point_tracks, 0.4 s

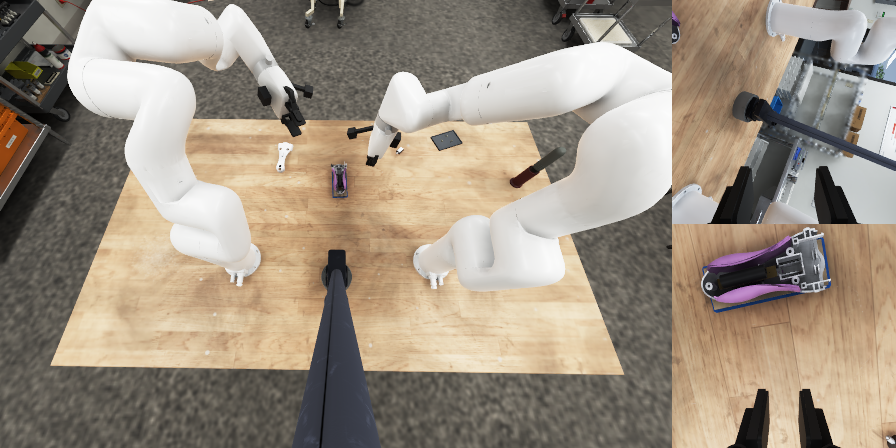R 128 -234 789, -15 39 91, 17 -89 42, 21. L -118 -292 650, 49 87 2, 36 -18 -91, 44. Camera 782, 0 -36 -93
0: (383.2, 130.3, 0.680)
1: (370.7, 161.0, 0.780)
2: (371.9, 152.1, 0.797)
10: (274.1, 85.7, 0.648)
11: (296.7, 115.5, 0.621)
12: (292.3, 128.6, 0.679)

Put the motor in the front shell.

0: (392.2, 125.8, 0.685)
1: (376.9, 155.4, 0.788)
2: (384.1, 149.4, 0.802)
